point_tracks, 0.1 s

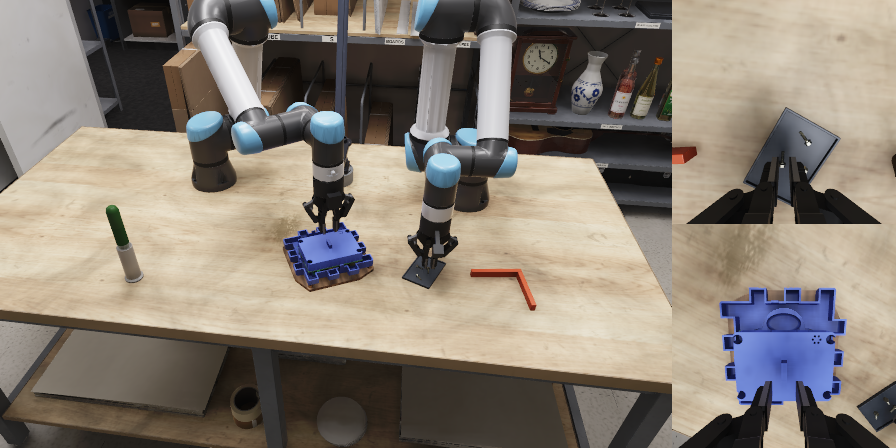R -18 0 1294, 0 80 60, 95 -20 26, 25. L 245 93 1313, 0 79 61, -100 -3 4, 11. Camera 917, 0 -80 -60
0: (327.5, 183.5, 1.222)
1: (319.7, 224.7, 1.289)
2: (336.4, 221.2, 1.300)
10: (434.2, 222.1, 1.240)
11: (422.6, 258.4, 1.313)
12: (434.7, 258.8, 1.312)

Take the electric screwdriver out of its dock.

0: (327.5, 183.6, 1.222)
1: (319.6, 224.7, 1.289)
2: (336.4, 221.2, 1.300)
10: (434.2, 222.1, 1.240)
11: (422.6, 258.3, 1.313)
12: (434.7, 258.7, 1.312)
